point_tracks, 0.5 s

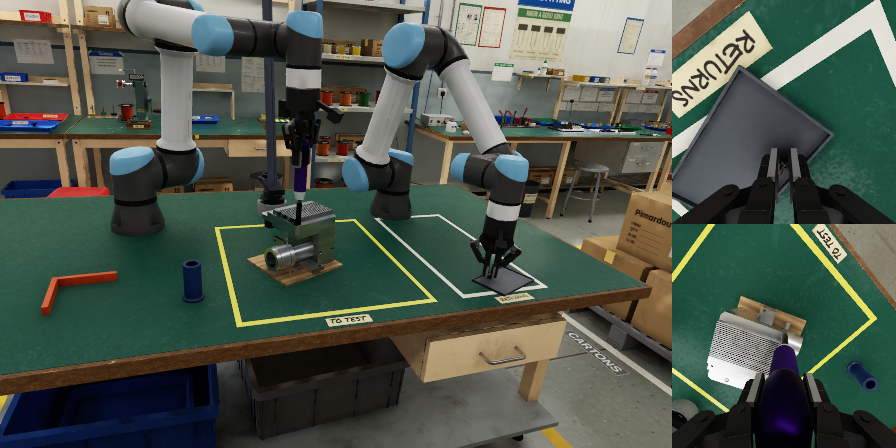R -79 -157 1032, -5 93 37, -45 31 -84, 34. L 404 119 1182, -6 93 36, -97 -15 21, 8. Camera 544, 7 -93 -36
0: (301.9, 100.3, 0.988)
1: (306.4, 152.3, 1.055)
2: (294.4, 156.5, 1.009)
10: (498.4, 226.0, 1.139)
11: (483.9, 267.6, 1.185)
12: (495.0, 269.4, 1.180)

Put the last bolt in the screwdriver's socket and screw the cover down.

0: (301.9, 103.1, 0.990)
1: (302.6, 156.1, 1.043)
2: (298.0, 157.8, 1.025)
10: (503.6, 228.0, 1.130)
11: (488.1, 269.9, 1.176)
12: (500.8, 271.9, 1.170)
